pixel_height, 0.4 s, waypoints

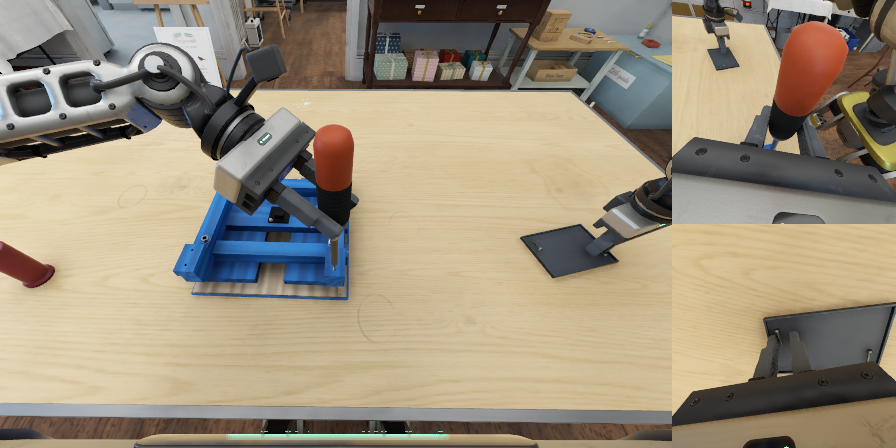R 523 434 281, 10 99 3, -95 10 -30, 17. L 3 225 191, 79 49 -37, -42 0 -91, 36. Base. Head 0 52. Camera 450, 0 79 61, 100 0 0

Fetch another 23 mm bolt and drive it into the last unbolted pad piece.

R598247015 L338214223500500500490 B500500500
